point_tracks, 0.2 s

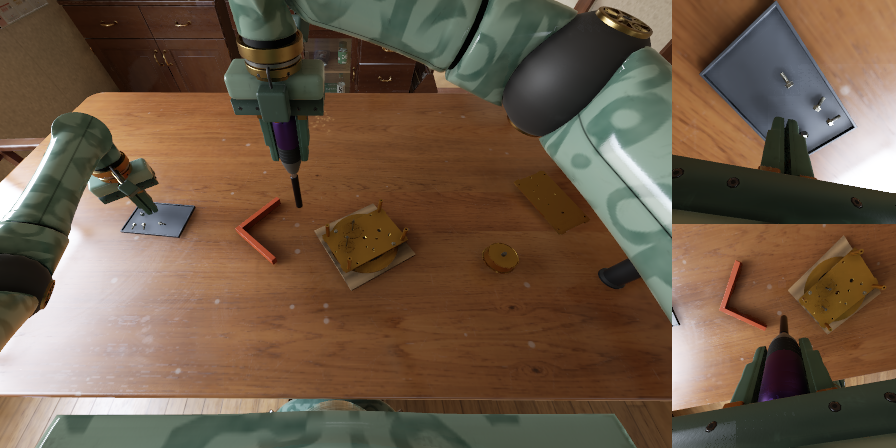R -71 -112 398, 0 58 81, 100 1 -1, 33. L -462 -40 646, 0 57 82, -84 45 -31, 3. Base. Head 0 55. Camera 533, 0 -57 -82
0: (274.0, 66.1, 0.301)
1: (271.5, 150.0, 0.399)
2: (306.3, 150.3, 0.398)
10: (115.7, 171.5, 0.548)
11: (144.3, 208.9, 0.643)
12: (154.0, 205.0, 0.650)
base: (0.000, 0.000, 0.000)
head: (-0.001, 0.960)

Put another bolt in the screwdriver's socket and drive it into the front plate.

0: (273.9, 65.4, 0.300)
1: (282.3, 149.7, 0.398)
2: (295.3, 149.8, 0.398)
10: (113.7, 169.1, 0.543)
11: (143.3, 207.0, 0.638)
12: (152.0, 203.5, 0.644)
